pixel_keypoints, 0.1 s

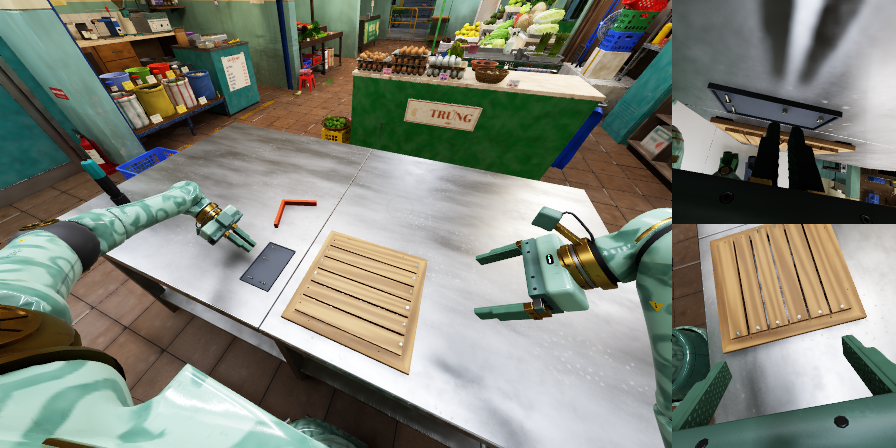R 272 109 410, -54 39 75, 42 -64 64, 110. L -254 64 659, 73 65 22, 39 -66 64, 10. Base. Head 23 46. Camera 562, 0 -70 -72

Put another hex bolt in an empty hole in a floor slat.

R732563500 L382495505 B500500500 E501500
